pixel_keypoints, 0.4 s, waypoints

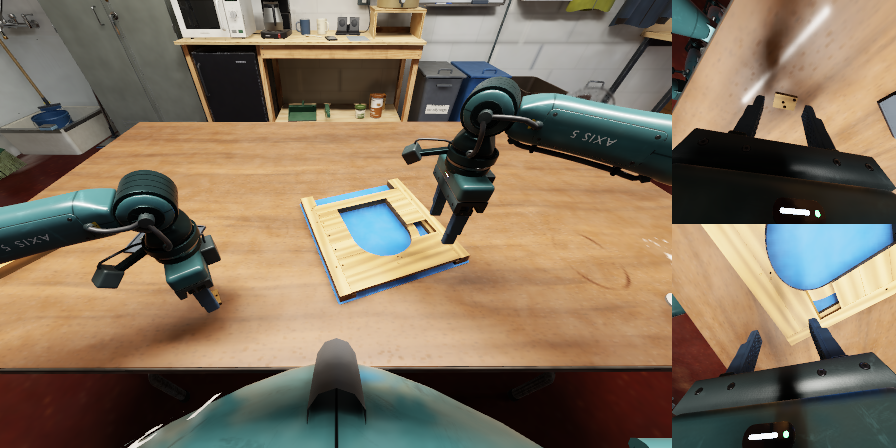R 200 -2 469, 0 72 69, 0 -69 72, 66. L -233 122 453, 0 72 69, -52 -59 61, 53. Base. Head 0 44. Camera 437, 0 -72 -69

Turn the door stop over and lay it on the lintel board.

R628414500 L349544537372583529380629532 B500500500 E501500
